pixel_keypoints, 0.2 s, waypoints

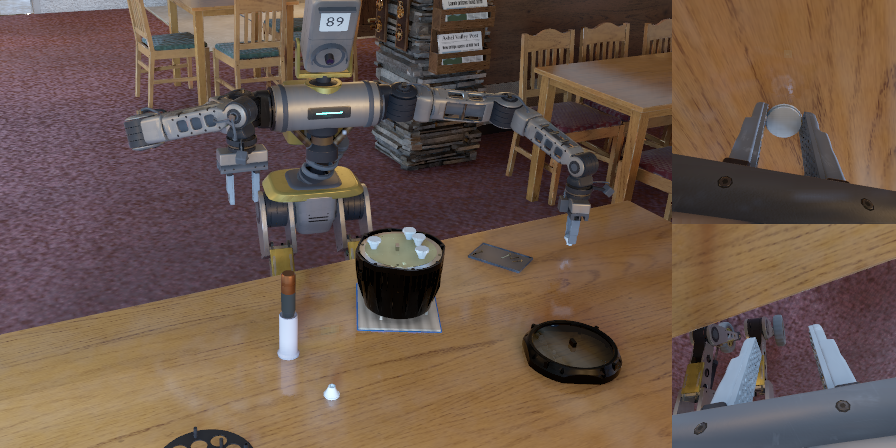R -218 -63 1834, -2 90 44, -94 12 -31, 46. L 640 33 2121, -2 90 44, -8 43 -90, 31. Base. Camera 991, 2 -90 -44

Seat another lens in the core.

R406387500 L737442490731508492728498488 B500500500
